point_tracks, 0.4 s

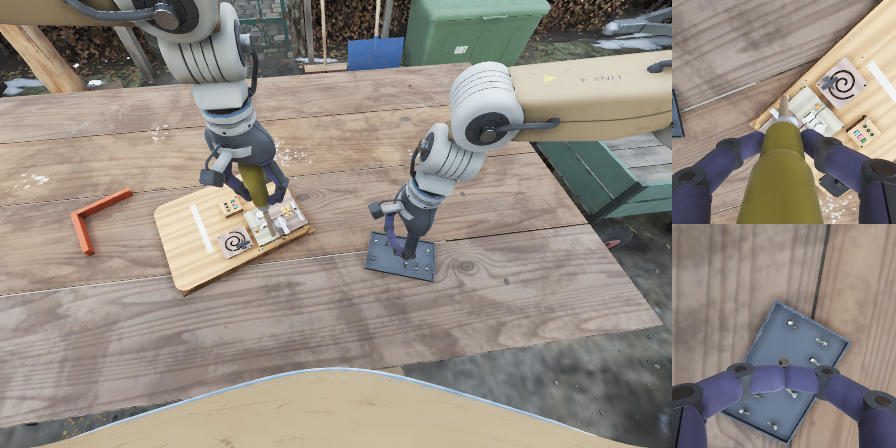R 111 38 568, -18 57 80, -25 -82 52, 0, tips 0 -6 129, 0 5 130. L -129 -47 475, 0 55 84, -98 -16 10, 22, tips 0 19 146, 0 -20 146. Base. Head 0 57. Camera 575, 0 -54 -84
0: (414.7, 205.2, 0.471)
1: (392.0, 246.4, 0.563)
2: (388.5, 237.9, 0.573)
3: (0.000, -0.006, 0.129)
4: (0.000, 0.005, 0.130)
10: (238.0, 138.0, 0.374)
11: (246.4, 193.3, 0.477)
12: (270.2, 197.0, 0.473)
13: (0.000, 0.019, 0.146)
14: (0.000, -0.020, 0.146)
base: (0.000, 0.000, 0.000)
head: (-0.001, 0.994)

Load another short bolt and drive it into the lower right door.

0: (409.8, 211.1, 0.466)
1: (377.0, 250.8, 0.552)
2: (374.9, 241.8, 0.563)
3: (0.000, -0.004, 0.127)
4: (0.000, 0.001, 0.128)
10: (235.6, 137.2, 0.358)
11: (249.3, 195.4, 0.460)
12: (264.8, 197.8, 0.457)
13: (0.000, -0.013, 0.129)
14: (0.000, 0.023, 0.120)
